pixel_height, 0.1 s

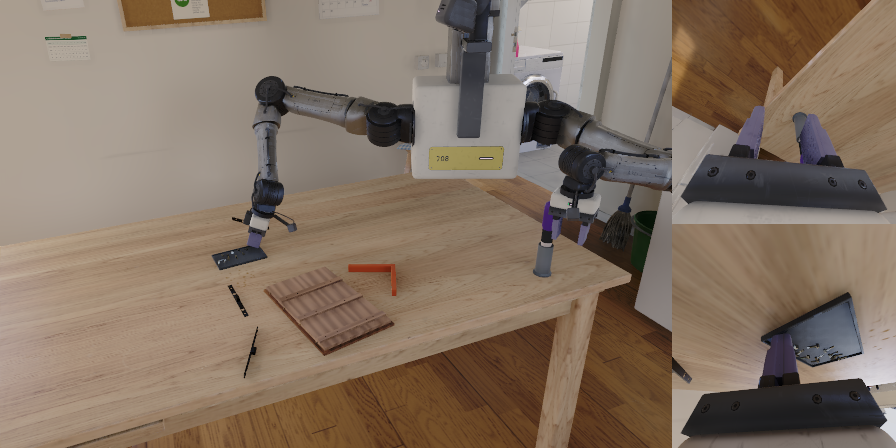R -288 739 1439, -36 93 -2, 1 -2 -100, 0. L 517 570 1084, -1 100 -1, -81 0 59, 46. Base. Camera 763, -2 43 90, 100 4 0

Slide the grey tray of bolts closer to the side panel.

R256242016502500498501 L569234192500500500500 B500500500
